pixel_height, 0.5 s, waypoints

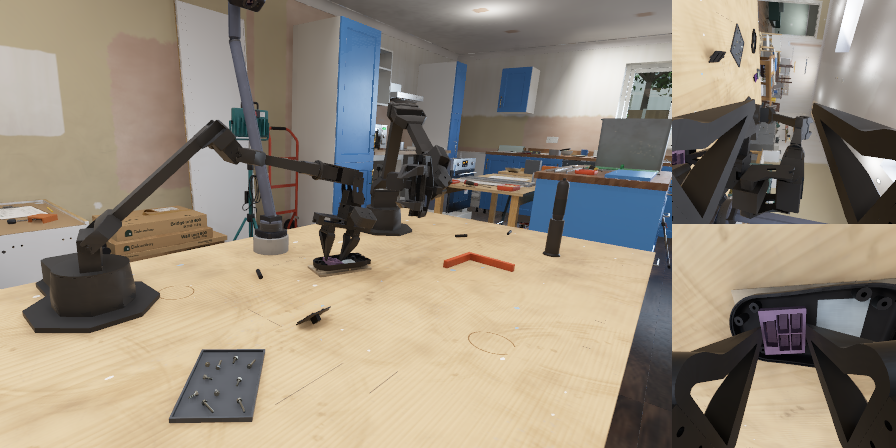R 9 304 928, -18 98 -11, 87 21 44, 37. L 149 120 874, -66 1 -75, -1 -100 -1, 52. Camera 337, 1 23 97, 100 -4 0

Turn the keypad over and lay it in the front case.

R333257030505498490497 L398189217500500500501
